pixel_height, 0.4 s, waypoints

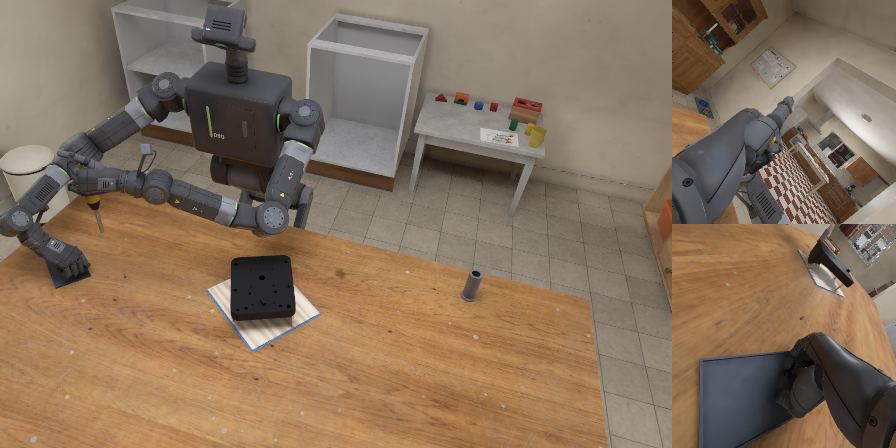R -693 1127 1045, 0 100 0, 100 0 -8, 3, tips 17 34 106, 18 60 108, 7 44 74, -10 41 66, -21 39 60. L -611 733 1056, -85 -11 52, 50 19 84, 0, tips 67 -94 79, 21 -34 67, 6 -30 60, -11 -26 55, -29 -43 71. Base. Camera 1126, 5 65 76, 100 -7 0

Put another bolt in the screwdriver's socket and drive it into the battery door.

R073272000500500500497t500505500i500495500m500500500r500500500l500500499 L067159394500500500501t497499500i500499496m500497498r500497496l500500498
